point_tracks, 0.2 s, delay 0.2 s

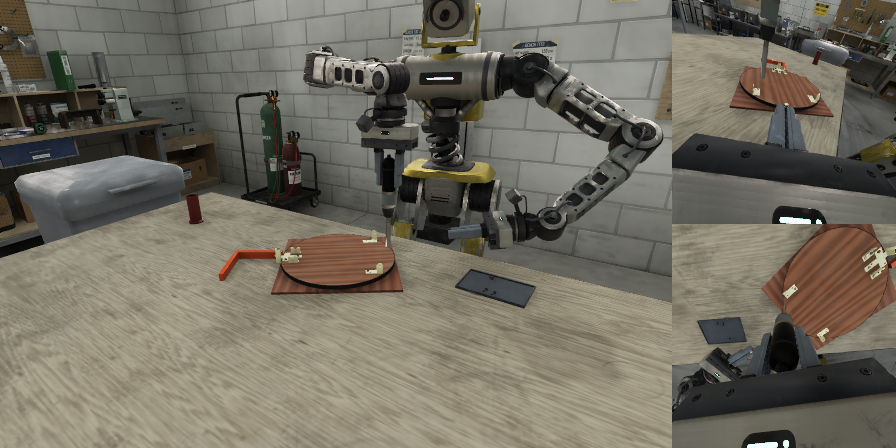R 116 -96 874, 4 93 37, -87 -15 46, 31. L 279 22 946, -96 10 25, 20 -37 91, 2. Base. Camera 481, -4 -93 -37
0: (388.8, 123.5, 0.830)
1: (398.9, 180.6, 0.863)
2: (377.3, 178.2, 0.886)
10: (506.7, 227.1, 0.916)
11: (452.2, 230.5, 0.956)
12: (452.9, 234.1, 0.937)
base: (0.000, 0.000, 0.000)

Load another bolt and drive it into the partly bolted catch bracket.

0: (426.8, 101.3, 0.826)
1: (433.3, 159.2, 0.862)
2: (415.1, 157.8, 0.881)
10: (506.8, 227.0, 0.916)
11: (452.3, 230.5, 0.956)
12: (452.9, 233.9, 0.937)
